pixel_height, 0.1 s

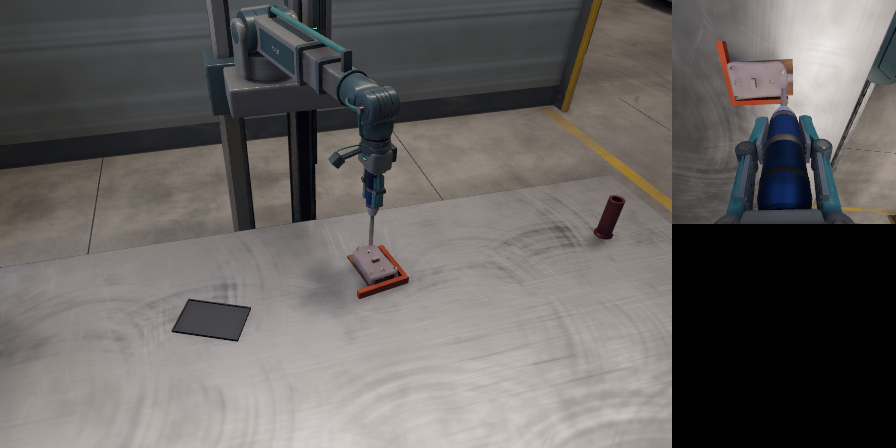R 92 702 1004, 1 100 0, -42 0 91, 33. Base. Camera 888, 1 62 79, 100 -1 0

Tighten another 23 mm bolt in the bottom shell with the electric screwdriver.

R372198179500500500467 B500500500
